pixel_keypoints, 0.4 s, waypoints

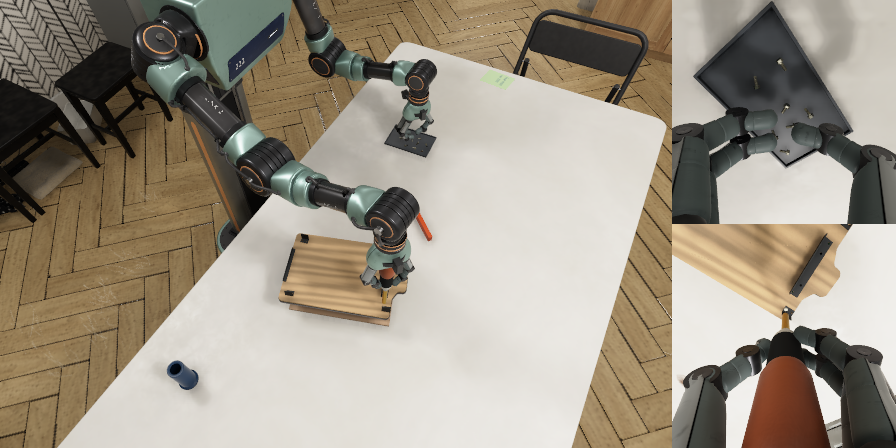R 106 119 943, 4 58 81, 92 -34 20, 18, tips 0 -18 145, 12 17 146, -12 18 146. L 253 -290 1448, 5 55 83, 92 -35 17, 11, tips 0 15 129, 12 -13 131, -12 -13 131. Base. Camera 1088, -5 -56 -83

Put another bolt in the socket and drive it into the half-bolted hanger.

R551537499543585501553579498t500533481i500476489m500474488 L580335517580373516572378516t500500500i500500500m500499500 B500500500
